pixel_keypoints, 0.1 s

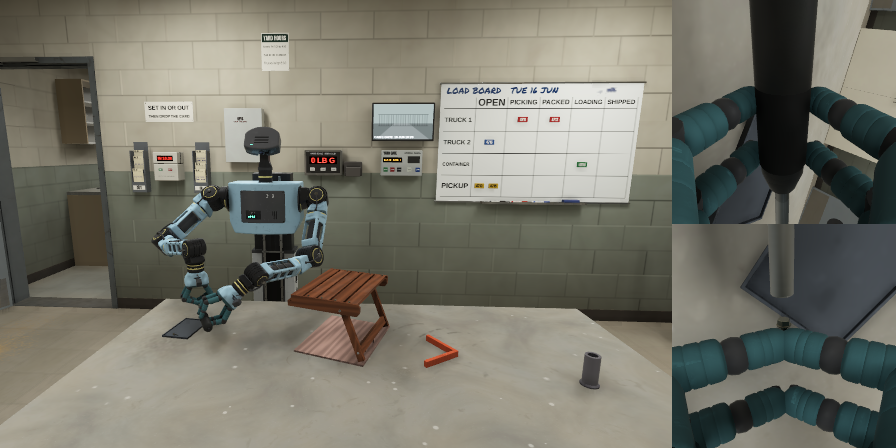R -513 304 1483, 0 98 18, -90 8 -43, 0, tips 19 -4 108, 19 4 108, -19 6 110, -19 -5 109. L -443 316 1346, -73 63 -26, -51 -76 -40, 21, tips 19 19 130, 19 -19 130, -19 -19 130, -19 19 130. Base. Camera 625, 0 -98 -18

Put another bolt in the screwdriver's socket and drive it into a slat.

R360574497365620497360621497t500502499i500498498m500496497r500504497 L397602500366634502372642498t500478491i498535480m498535480r498464478 B500500500
